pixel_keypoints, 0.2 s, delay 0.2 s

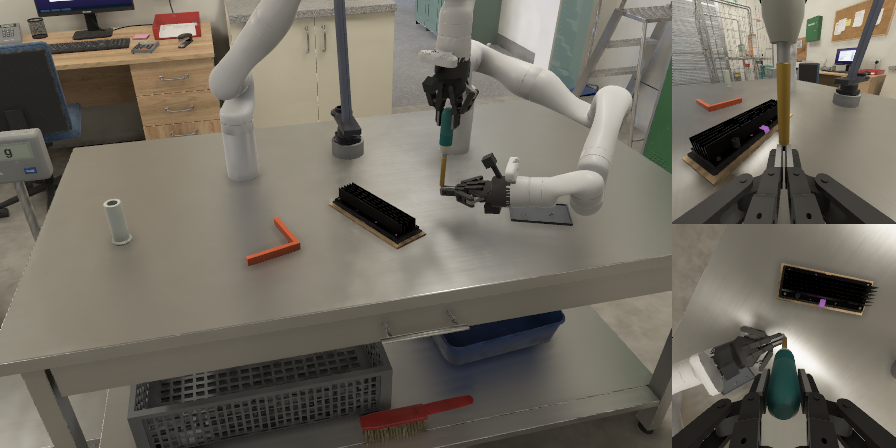R 259 -247 1314, 3 84 54, -74 -34 57, 31. L 285 -83 1412, -90 -4 43, 39 -51 77, 2. Camera 778, -2 -84 -54

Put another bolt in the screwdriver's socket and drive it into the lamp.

R614264500613341507606338493 L662450500614447498612451502
